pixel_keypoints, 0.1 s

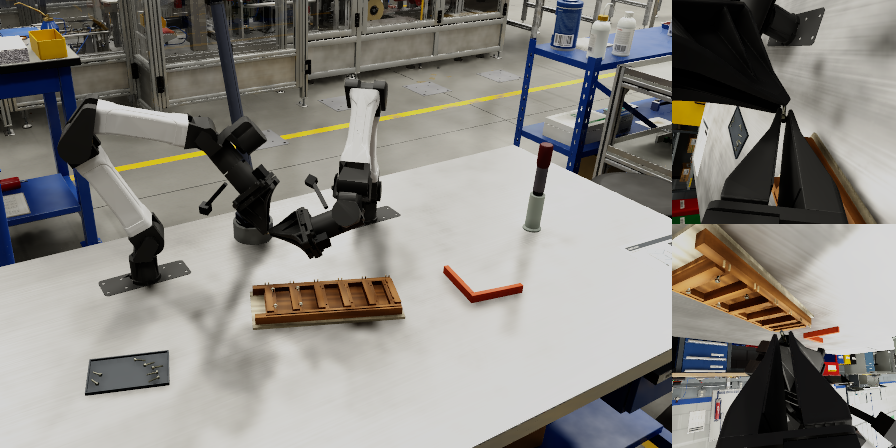R -162 10 1537, 63 76 16, 18 -35 92, 10. L -137 15 1537, -93 37 8, 31 61 73, 6. Camera 873, 2 -88 -48

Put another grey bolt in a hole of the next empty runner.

R392444501424510500429502504 L487479500440513498437506501
